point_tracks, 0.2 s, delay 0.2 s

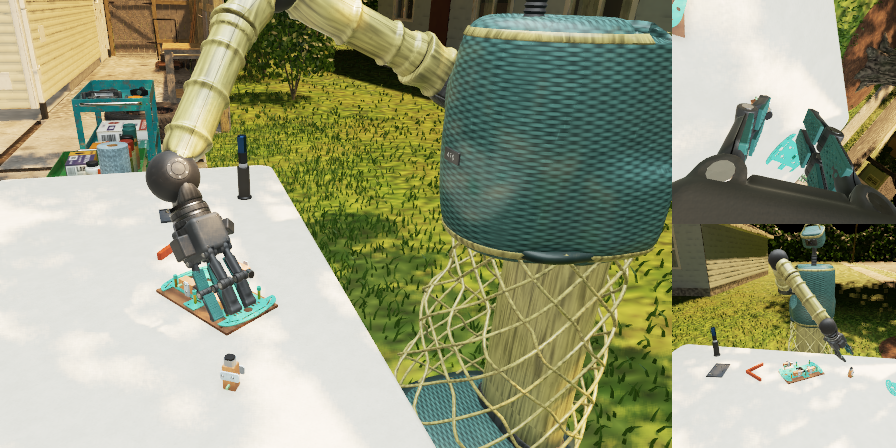R -175 130 842, 42 91 -3, 64 -32 -70, 46. Base. Camera 599, 3 -92 -40
0: (199.4, 235.9, 0.846)
1: (219.2, 306.0, 0.865)
2: (239.3, 297.5, 0.819)
base: (0.000, 0.000, 0.000)

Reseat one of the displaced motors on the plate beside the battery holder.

0: (180.9, 242.7, 0.838)
1: (218.1, 305.9, 0.865)
2: (228.6, 298.1, 0.809)
